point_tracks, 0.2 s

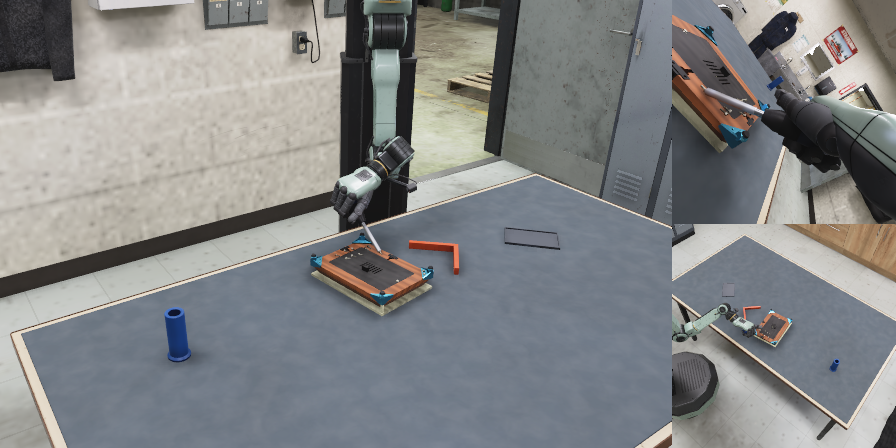R 7 -3 1728, -49 82 27, -54 -4 -84, 0, tips 79 116 94, 28 41 93, 7 36 75, -15 36 69. Base. Camera 836, 1 -90 -44
0: (360.3, 184.2, 1.695)
1: (339.8, 221.9, 1.736)
2: (335.8, 221.6, 1.719)
3: (0.079, 0.116, 0.094)
4: (0.028, 0.041, 0.093)
5: (0.007, 0.036, 0.075)
6: (-0.015, 0.036, 0.069)
base: (0.000, 0.000, 0.000)

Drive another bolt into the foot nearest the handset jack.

0: (360.4, 184.1, 1.694)
1: (339.8, 221.7, 1.736)
2: (335.8, 221.4, 1.719)
3: (0.079, 0.115, 0.096)
4: (0.029, 0.043, 0.084)
5: (0.007, 0.041, 0.069)
6: (-0.015, 0.040, 0.064)
